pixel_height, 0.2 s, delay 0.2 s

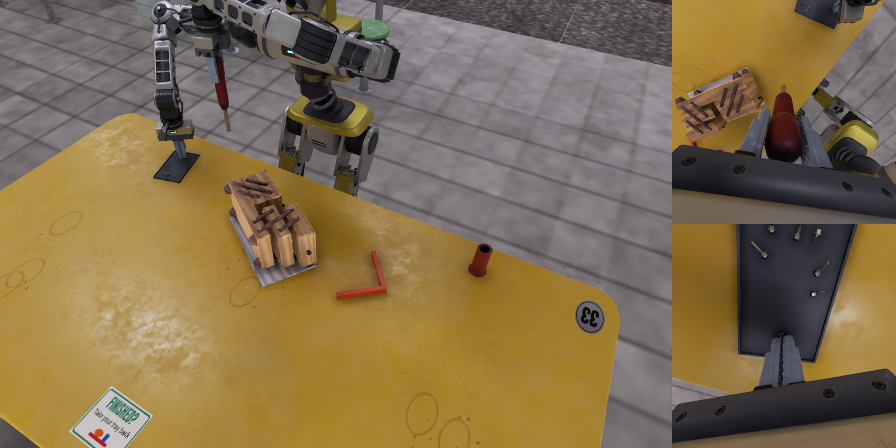R -526 993 1260, 0 100 0, -99 0 -11, 2. L -308 611 1108, -2 100 0, 14 0 99, 34. Base. Camera 1008, 0 73 68, 100 0 0

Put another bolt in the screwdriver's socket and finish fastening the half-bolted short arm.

R181148037499499498498 L216072398500500499466 B500500500
